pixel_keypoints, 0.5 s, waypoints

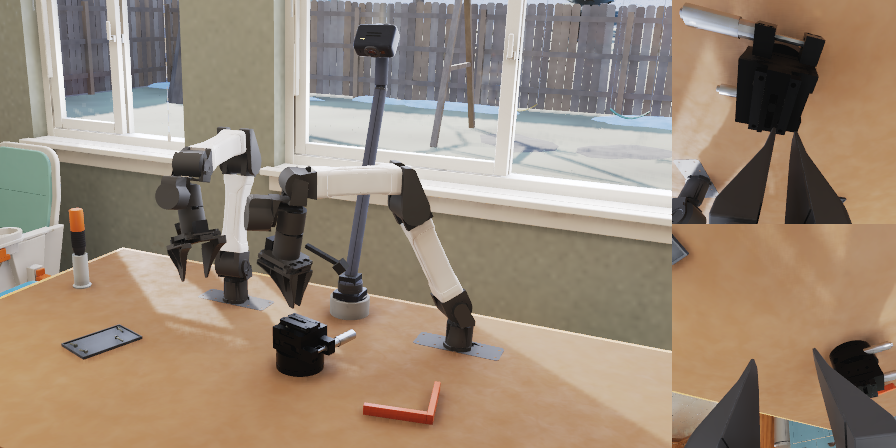R -320 114 1623, 17 98 -4, 83 -12 54, 53. L -85 161 1496, -16 92 37, -63 19 -75, 17. Camera 728, 2 -96 -28

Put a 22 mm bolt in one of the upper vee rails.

R321513466313596481332591475 L509520472483597473490589477
